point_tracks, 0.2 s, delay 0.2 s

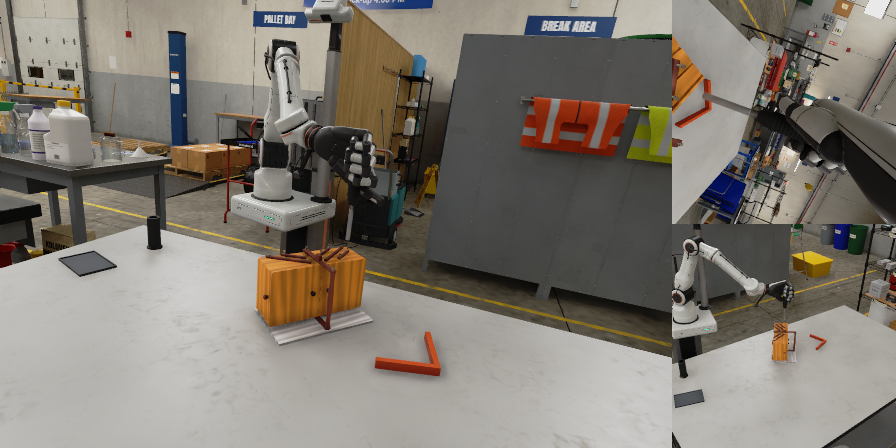R 52 -80 820, 12 60 -79, 99 2 16, 0, tips 91 136 113, 31 57 105, 8 52 80, -17 53 74, -42 62 70. Base. Camera 503, 10 -95 -30
0: (350.8, 159.8, 0.915)
1: (354.7, 185.5, 0.818)
2: (363.8, 185.9, 0.822)
3: (0.091, 0.136, 0.113)
4: (0.031, 0.057, 0.105)
5: (0.008, 0.052, 0.080)
6: (-0.017, 0.053, 0.074)
7: (-0.042, 0.062, 0.070)
base: (0.000, 0.000, 0.000)

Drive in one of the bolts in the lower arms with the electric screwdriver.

0: (350.0, 167.0, 0.917)
1: (354.2, 193.5, 0.820)
2: (363.5, 193.8, 0.824)
3: (0.091, 0.135, 0.113)
4: (0.032, 0.059, 0.100)
5: (0.008, 0.054, 0.079)
6: (-0.017, 0.055, 0.072)
7: (-0.042, 0.063, 0.070)
